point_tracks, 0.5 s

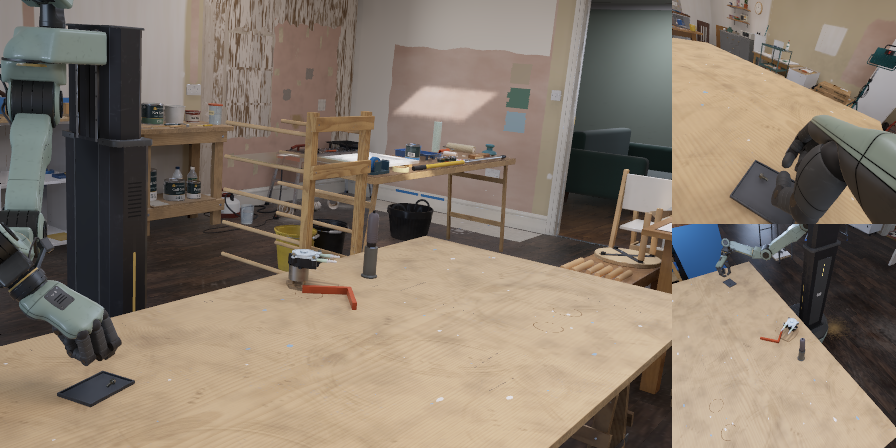R -432 238 1301, 9 86 51, 93 11 -35, 0, tips 22 43 129, 24 70 131, 8 52 89, -13 48 80. Base. Camera 615, 7 -97 -22
0: (74.9, 302.6, 1.240)
1: (88.5, 355.5, 1.305)
2: (97.6, 357.4, 1.298)
3: (0.022, 0.043, 0.129)
4: (0.024, 0.070, 0.131)
5: (0.008, 0.052, 0.089)
6: (-0.013, 0.048, 0.080)
base: (0.000, 0.000, 0.000)

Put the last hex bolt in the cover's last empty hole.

0: (80.7, 319.4, 1.252)
1: (93.6, 371.1, 1.317)
2: (102.9, 373.1, 1.310)
4: (0.024, 0.071, 0.131)
